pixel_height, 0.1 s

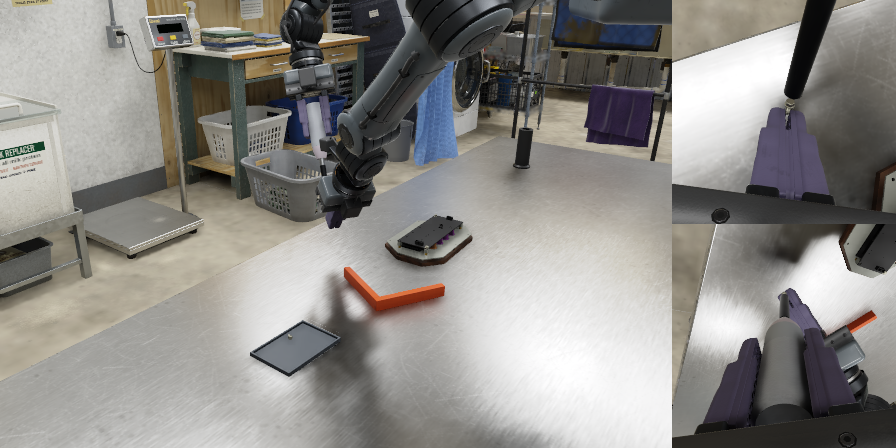R -36 288 1167, 16 90 -41, 98 -18 -2, 31. L -3 443 1079, -22 80 56, 93 0 37, 2. Base. Camera 513, 0 39 92, 100 0 0

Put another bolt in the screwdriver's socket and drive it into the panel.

R316129227500500500469 L332215076500500500499 B500500500
